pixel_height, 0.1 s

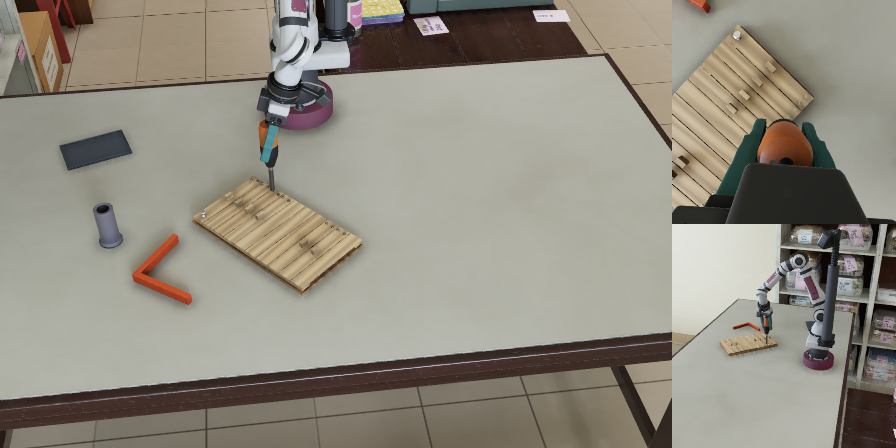R -149 996 1320, -28 96 2, 5 0 100, 37. Camera 1130, 0 67 74, 100 1 0

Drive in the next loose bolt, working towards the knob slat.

R266149131500500500490
